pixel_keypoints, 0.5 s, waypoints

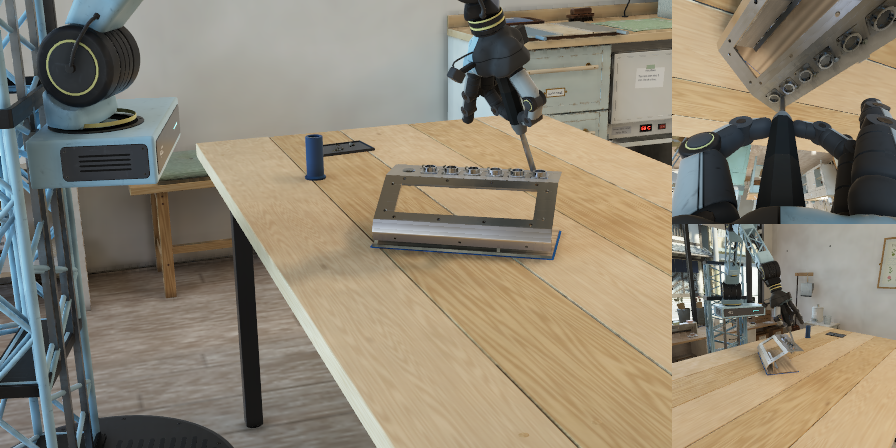R 316 -183 1735, 35 81 47, -48 -28 83, 21, tips 0 -26 158, 30 107 171, 0 19 160, -30 94 176. Camera 579, -3 -95 -31

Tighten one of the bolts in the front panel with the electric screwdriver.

R649265496678353502669348495t500512495i500500500m500479487r500501500
